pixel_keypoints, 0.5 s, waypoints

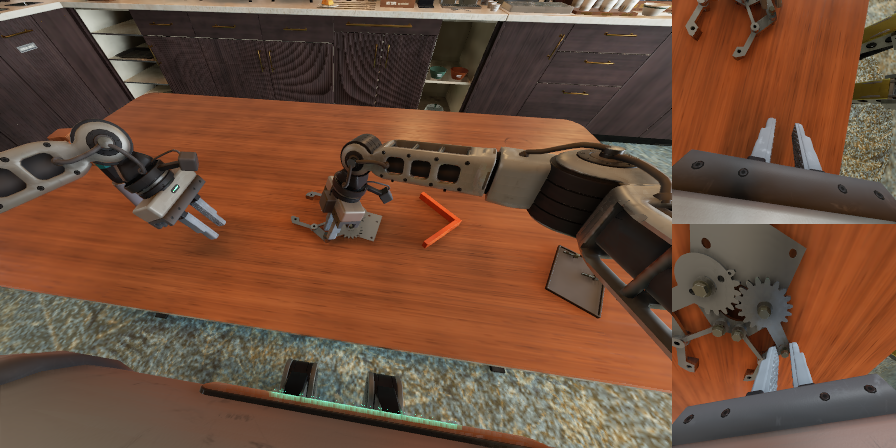R -14 15 540, -29 65 70, 29 76 -59, 17. L -255 7 470, 42 60 68, -14 78 -61, 24. Base. Head 8 52. Camera 1238, 0 -61 -79

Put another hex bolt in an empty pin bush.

R535430413512483434517502430 L324443499 B500500500 E500500
